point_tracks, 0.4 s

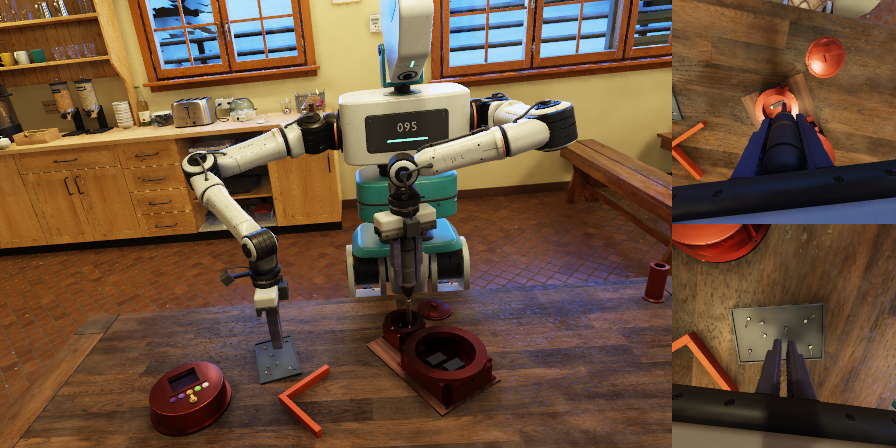R -140 282 1076, 10 91 40, -6 -40 92, 8. L 164 123 1032, 10 91 40, 95 -20 23, 36. Base. Camera 718, -10 -91 -40
0: (269.0, 298.0, 1.028)
1: (276.5, 344.0, 1.063)
2: (277.2, 336.5, 1.088)
10: (404.3, 229.2, 0.984)
11: (417.4, 273.7, 1.038)
12: (395.2, 279.2, 1.025)
base: (0.000, 0.000, 0.000)

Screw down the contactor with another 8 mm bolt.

0: (268.7, 298.7, 1.029)
1: (276.2, 344.8, 1.063)
2: (277.0, 337.1, 1.090)
10: (404.3, 228.7, 0.984)
11: (410.3, 274.9, 1.033)
12: (402.3, 276.9, 1.029)
